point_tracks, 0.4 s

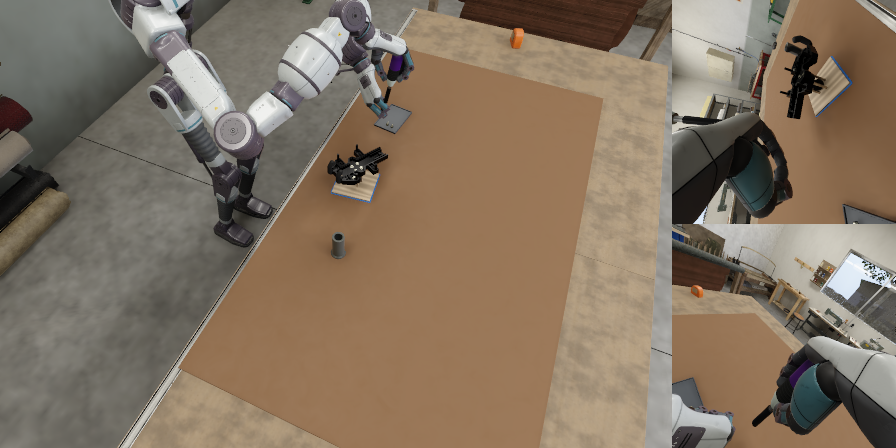R 173 -465 1468, 12 58 81, 99 -5 -11, 25, tips 21 37 152, 33 82 154, 9 83 153. L 183 -406 1694, 63 45 64, -7 -78 62, 0, tips 25 -49 132, 28 -68 135, 9 -55 79. Base. Camera 2033, 0 -59 -80
0: (389.4, 39.6, 1.371)
1: (383.1, 74.6, 1.471)
2: (397.6, 73.4, 1.466)
3: (0.021, 0.037, 0.152)
4: (0.033, 0.082, 0.154)
5: (0.009, 0.083, 0.153)
10: (366.3, 89.4, 1.618)
11: (385.4, 108.7, 1.701)
12: (386.1, 112.2, 1.688)
13: (0.025, -0.049, 0.132)
14: (0.028, -0.068, 0.135)
15: (0.009, -0.055, 0.079)
base: (0.000, 0.000, 0.000)

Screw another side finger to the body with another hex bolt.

0: (393.3, 39.0, 1.386)
1: (388.4, 73.1, 1.486)
2: (397.9, 72.1, 1.484)
3: (0.022, 0.059, 0.145)
4: (0.031, 0.072, 0.152)
5: (0.008, 0.070, 0.148)
10: (352.7, 96.9, 1.598)
11: (383.9, 108.6, 1.637)
12: (383.8, 112.2, 1.624)
13: (0.025, -0.056, 0.128)
14: (0.030, -0.060, 0.129)
15: (0.009, -0.056, 0.079)
